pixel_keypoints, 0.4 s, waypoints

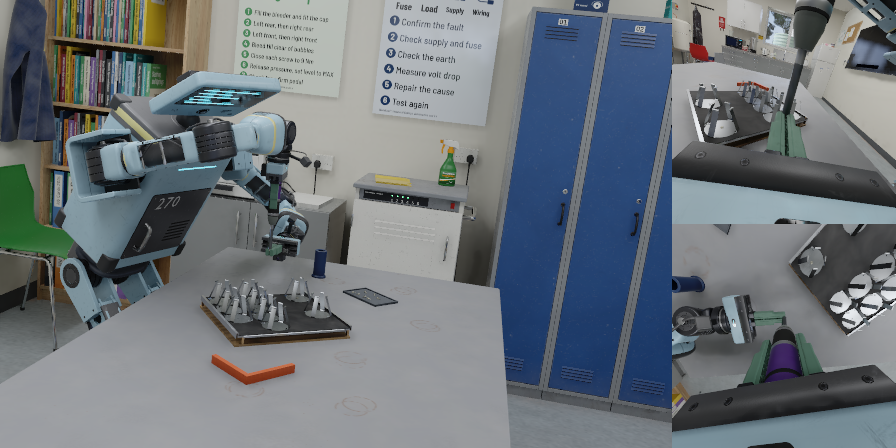R -178 -59 2120, -10 98 19, -8 19 -98, 33. L -193 82 2157, -24 16 -96, -97 -15 22, 2. Base. Camera 649, 11 -97 -20

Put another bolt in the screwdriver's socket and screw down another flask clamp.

R443407499439467492439469507 L446529500432540500436541501
